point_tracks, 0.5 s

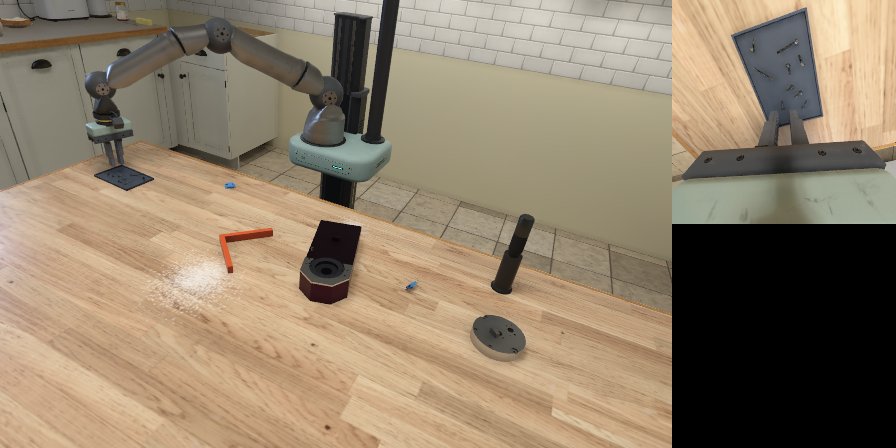R -667 -192 1288, -8 84 53, -66 35 -66, 15. Base. Camera 617, 8 -84 -53
0: (107.4, 121.3, 1.224)
1: (121.1, 158.2, 1.299)
2: (109.5, 161.1, 1.276)
base: (0.000, 0.000, 0.000)

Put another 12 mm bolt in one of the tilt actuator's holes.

0: (107.0, 124.8, 1.235)
1: (120.1, 161.2, 1.310)
2: (109.0, 164.3, 1.286)
